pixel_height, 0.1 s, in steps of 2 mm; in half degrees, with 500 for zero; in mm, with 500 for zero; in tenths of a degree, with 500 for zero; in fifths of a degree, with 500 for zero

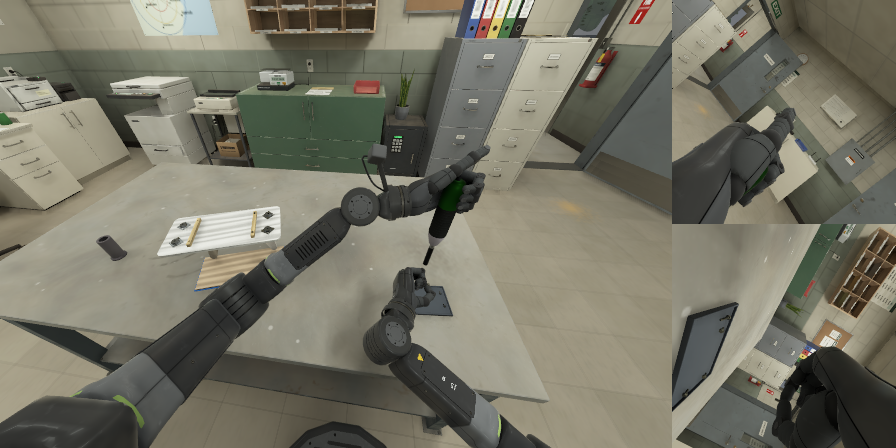R 237 493 331, 93 21 30, -30 0 95, 0, tips 18 41 106, 19 53 107, 7 44 68, -10 42 61, -21 40 55. L 257 207 306, 81 -6 -59, -58 12 -81, 0, tips 65 -95 80, 22 -41 77, 5 -39 77, -11 -36 75, -29 -44 76. Base. Head 7 38. Camera 1377, -1 65 76, 100 1 0

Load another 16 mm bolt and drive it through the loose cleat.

R429284442500500500500t500501500i501498499m500500500r500500500l500500499 L500214571501500501501t499500500i500499496m500499494r500499496l500501498 B500500500
